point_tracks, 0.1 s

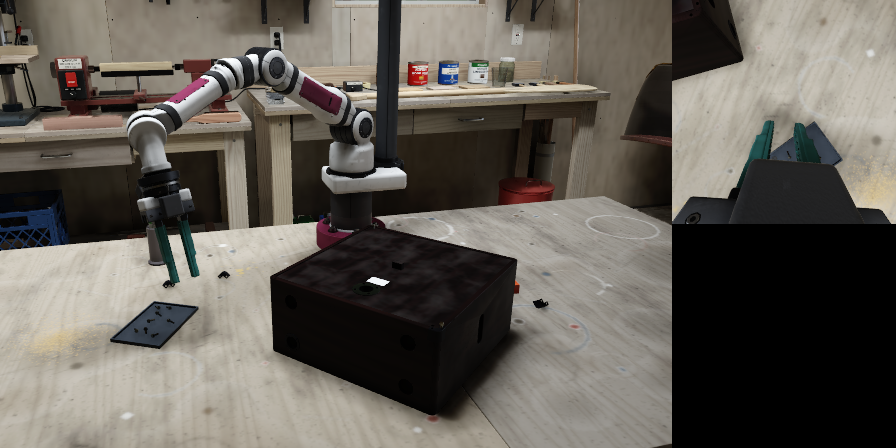R -259 83 1026, 23 97 11, -82 25 -51, 24. Camera 553, 0 -94 -34
0: (164.8, 203.5, 1.012)
1: (195.2, 268.2, 1.037)
2: (170.6, 275.8, 1.015)

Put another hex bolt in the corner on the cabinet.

0: (154.3, 216.7, 1.041)
1: (181.1, 278.2, 1.080)
2: (160.0, 286.6, 1.049)
